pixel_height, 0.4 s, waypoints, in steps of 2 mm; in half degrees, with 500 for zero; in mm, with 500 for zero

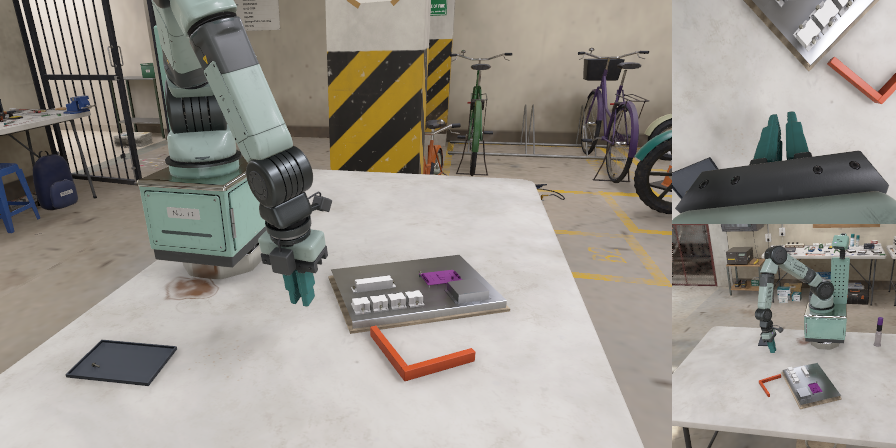R -67 404 687, 8 98 18, 92 0 -40, 12. Camera 1271, -1 37 93, 100 2 0

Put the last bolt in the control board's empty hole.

R245308432479453505500
